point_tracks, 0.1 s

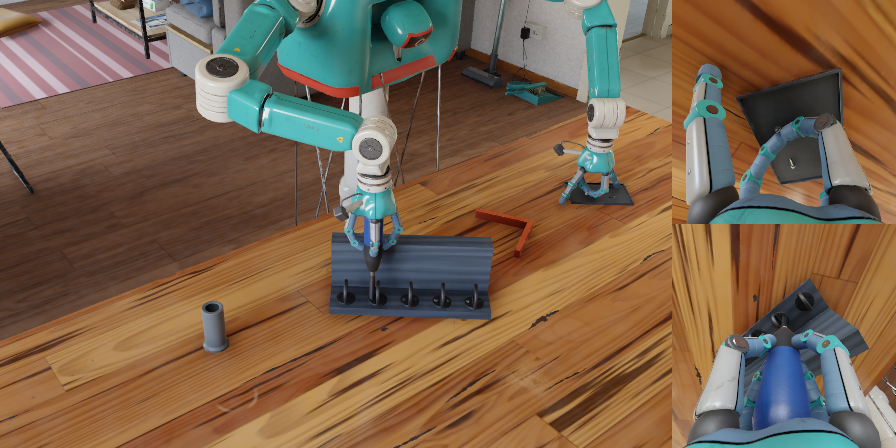R 68 37 1411, 1 84 54, -3 -54 84, 28, tips 0 -20 123, 20 0 122, 0 21 123, -22 0 122. L 612 -72 1840, 0 84 54, -44 -49 75, 0, tips 0 5 111, 83 0 119, 0 -6 111, -86 0 117. Base. Camera 1702, 0 -84 -54
0: (373.0, 186.7, 1.347)
1: (372.9, 250.3, 1.391)
2: (371.0, 235.9, 1.431)
3: (0.000, -0.020, 0.123)
4: (0.020, 0.000, 0.122)
5: (0.000, 0.021, 0.123)
6: (-0.022, 0.000, 0.122)
10: (597.5, 148.8, 1.775)
11: (585.3, 191.2, 1.848)
12: (591.1, 195.0, 1.833)
13: (0.000, 0.005, 0.111)
14: (0.083, 0.000, 0.119)
15: (0.000, -0.006, 0.111)
16: (-0.086, 0.000, 0.117)
base: (0.000, 0.000, 0.000)

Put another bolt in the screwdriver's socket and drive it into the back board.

0: (372.6, 187.6, 1.348)
1: (372.2, 248.9, 1.398)
2: (370.9, 238.8, 1.426)
3: (0.000, 0.012, 0.101)
4: (-0.021, 0.002, 0.088)
5: (0.002, -0.022, 0.086)
6: (0.018, 0.002, 0.090)
10: (597.7, 145.5, 1.770)
11: (585.5, 188.3, 1.842)
12: (591.3, 192.0, 1.827)
13: (0.000, 0.002, 0.108)
14: (0.080, 0.000, 0.120)
15: (0.000, 0.000, 0.106)
16: (-0.081, 0.000, 0.119)
